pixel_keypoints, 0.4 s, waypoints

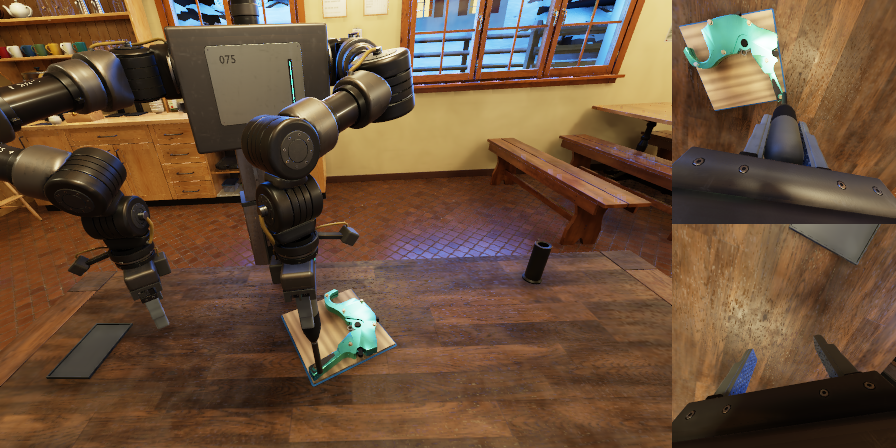R -361 171 610, 5 87 49, -56 -38 74, 80. L -49 152 520, 8 88 46, 7 46 -89, 35. Base. Camera 572, -5 -87 -49

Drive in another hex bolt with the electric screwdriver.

R302552499326646500320603500 L461548506471638543470624482 B500500500
